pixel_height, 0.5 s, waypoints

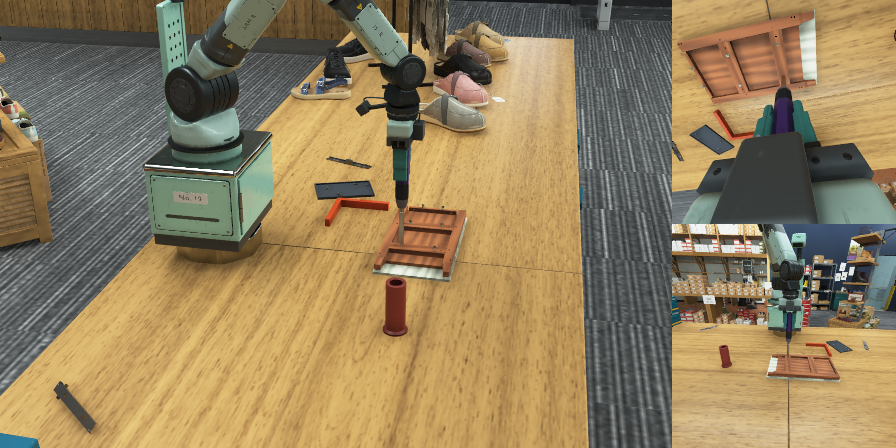R 131 696 1739, 1 100 0, -25 0 -97, 27. Camera 901, -1 43 90, 100 1 0

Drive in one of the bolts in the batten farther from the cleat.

R401173199500500500473
